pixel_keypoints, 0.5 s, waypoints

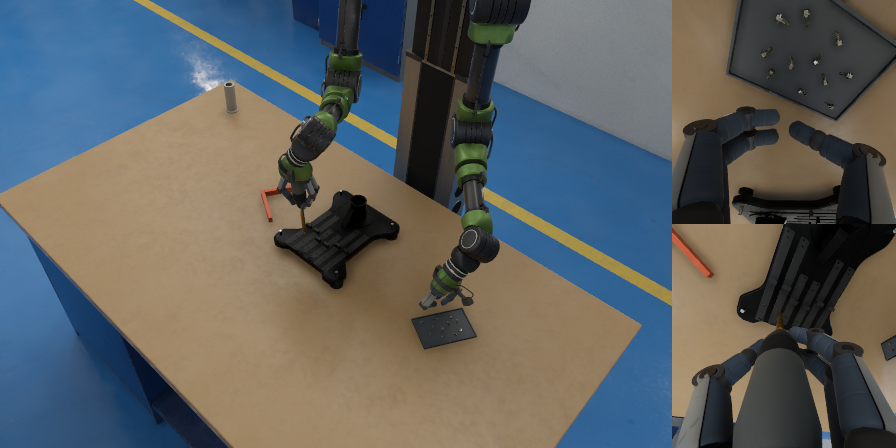R -95 -62 1648, 10 72 68, 96 10 -25, 17, tips 0 -23 144, 12 13 146, -12 9 146. L 269 212 1615, -9 59 80, -82 42 -40, 9, tips 0 14 129, 12 -13 130, -12 -12 131. Base. Camera 1330, 2 -70 -71

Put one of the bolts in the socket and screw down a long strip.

R456417512455466512463468515t500522491i500475486m500493497 L615591502603625505607618504t500499500i500500500m500500500 B500500500
